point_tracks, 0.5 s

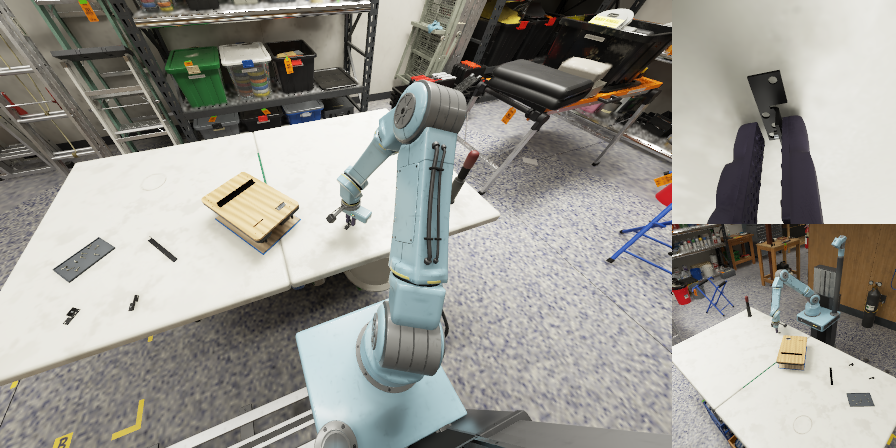R 51 -13 853, 0 62 79, -81 -46 36, 13. Base. Camera 676, 0 -62 -78
0: (350.3, 197.2, 0.759)
1: (352.1, 221.5, 0.847)
2: (344.9, 217.6, 0.859)
base: (0.000, 0.000, 0.000)

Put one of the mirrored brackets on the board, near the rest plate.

0: (350.5, 197.2, 0.759)
1: (350.9, 220.7, 0.850)
2: (346.5, 218.3, 0.857)
